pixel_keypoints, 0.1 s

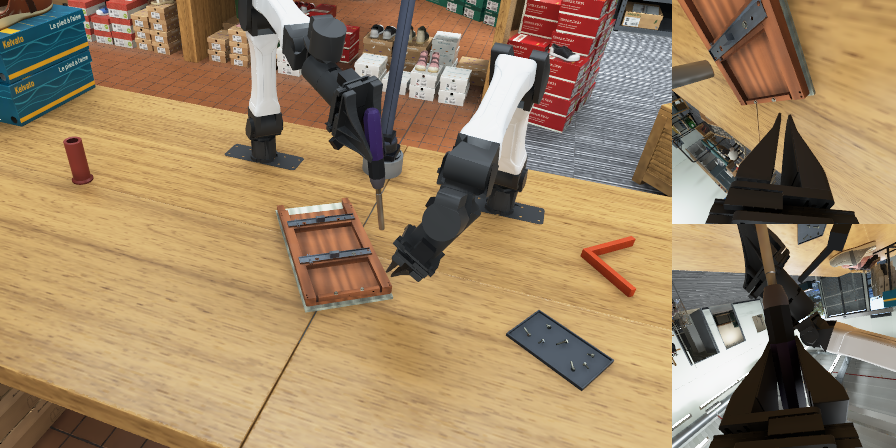R 66 -121 958, 57 70 -42, 81 -39 44, 27. L 102 81 1004, -60 67 44, 75 66 1, 9. Camera 725, 3 -81 -59

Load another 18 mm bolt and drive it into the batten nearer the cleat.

R496327478539385476554371474 L621506479585589475572573480
